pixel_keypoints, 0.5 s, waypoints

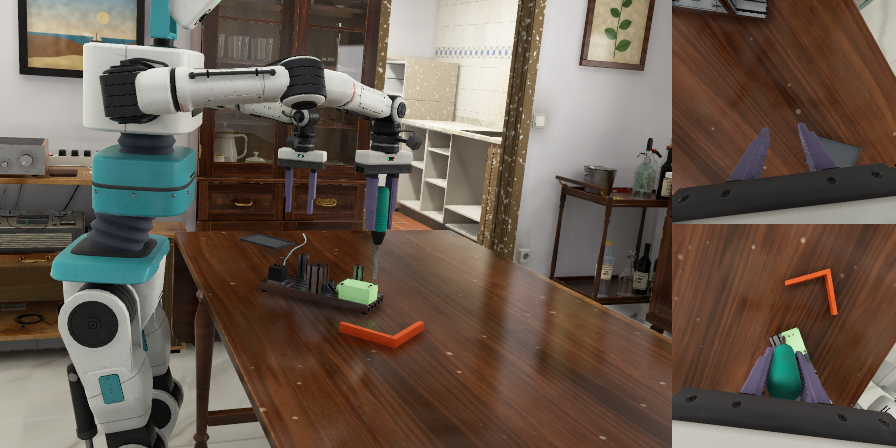R 96 0 1588, -7 98 20, -82 6 -56, 37. L -104 -43 1976, -7 97 21, -98 -11 16, 50. Base. Camera 1292, 7 -97 -21

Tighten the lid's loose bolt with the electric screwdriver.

R547424501546503495538503508 L465413500450474500475478500 B500500500
